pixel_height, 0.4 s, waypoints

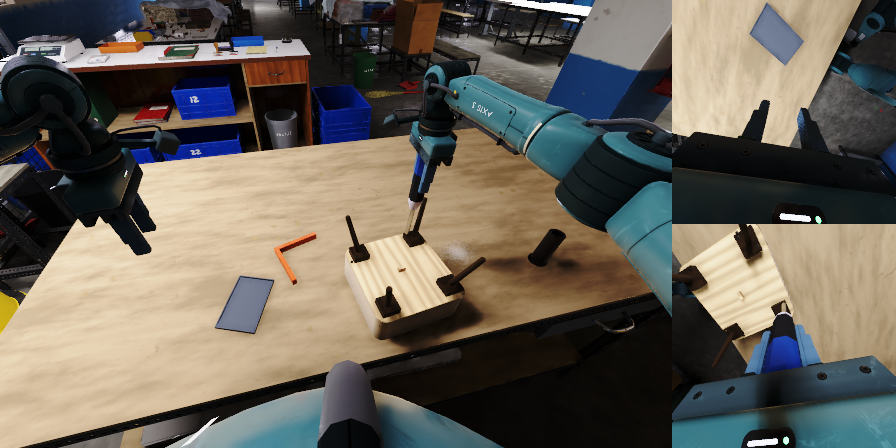R 190 356 519, -1 100 0, -14 0 99, 31. L -296 305 301, 0 100 0, 31 0 -95, 40. Base. Head 2 43. Camera 617, 0 68 73, 100 0 0

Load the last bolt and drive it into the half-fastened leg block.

R419184254500500500469 L143234311500500500500 B500500500 E501500
